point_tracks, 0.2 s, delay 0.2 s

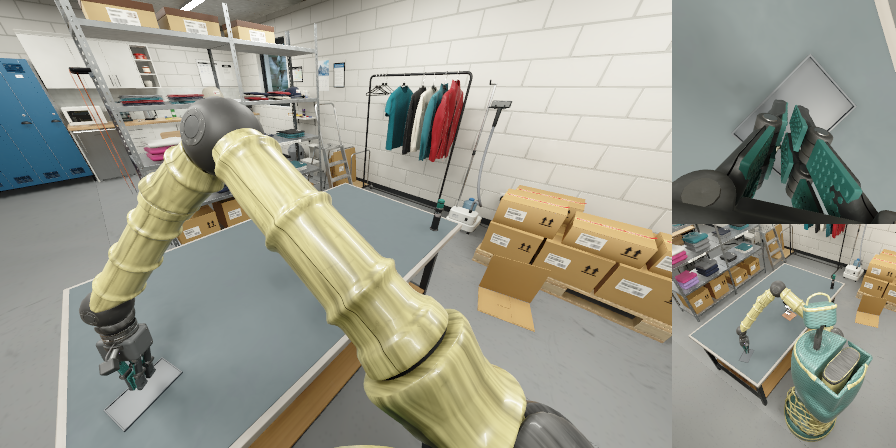R -505 394 581, 0 93 36, -100 2 -6, 7. Base. Head -35 32. Camera 716, 0 -85 -52
0: (124.8, 340.9, 0.537)
1: (145.8, 374.8, 0.582)
2: (135.1, 375.4, 0.580)
base: (0.000, 0.000, 0.000)
head: (-0.619, 0.552)

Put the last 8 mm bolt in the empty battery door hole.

0: (169.3, 303.9, 0.587)
1: (179.1, 344.3, 0.610)
2: (169.7, 343.5, 0.612)
